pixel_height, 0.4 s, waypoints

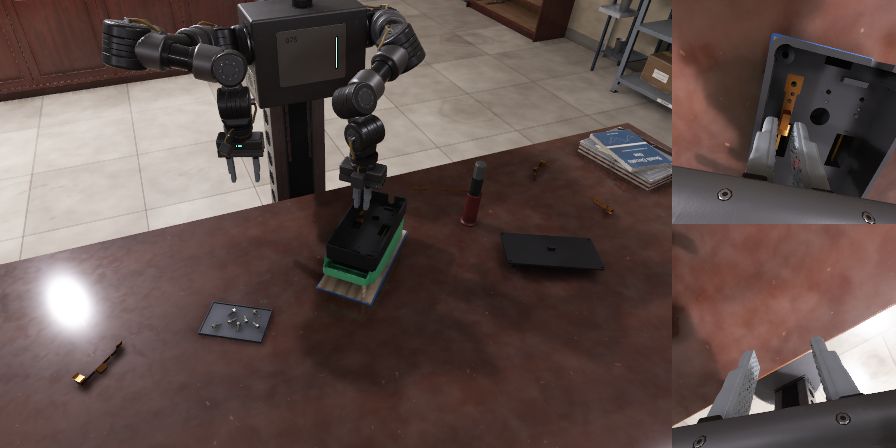R -235 741 1079, 1 100 0, -100 1 -2, 50. L 67 800 1042, 0 100 1, 92 0 -39, 14. Base. Camera 922, 0 64 77, 100 0 0

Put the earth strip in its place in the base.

R245176182 L362195146500500500536 B500500500
